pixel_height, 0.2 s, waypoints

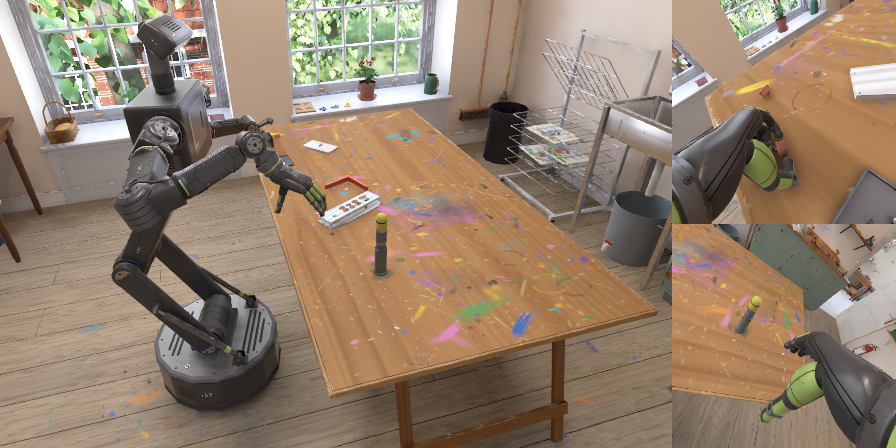R -117 659 1086, 0 100 0, 100 0 1, 96, tips 15 -12 123, 21 106 124, 4 106 125, -13 107 122, -28 104 102. L -349 980 2185, 32 95 -2, -7 0 -100, 20, tips 17 -22 107, 17 -71 108, 6 -43 74, -10 -40 66, -21 -39 60. Base. Camera 980, -2 55 84, 100 3 0

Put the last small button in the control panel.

R299208322500500500500 L271149000500500500494t500496500i500505500m499500499r500500500l500500500 B500500500
